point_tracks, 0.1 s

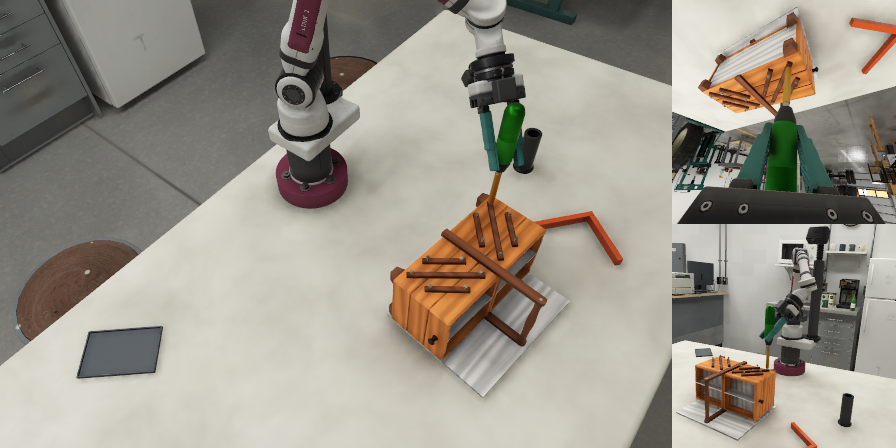R 288 -106 884, 19 97 16, 97 -21 10, 33. Camera 921, -6 -63 -78
0: (495.1, 88.8, 0.865)
1: (490.5, 163.5, 0.882)
2: (519.7, 157.4, 0.887)

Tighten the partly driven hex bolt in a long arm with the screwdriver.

0: (494.5, 91.3, 0.868)
1: (498.7, 163.9, 0.885)
2: (510.6, 161.4, 0.887)
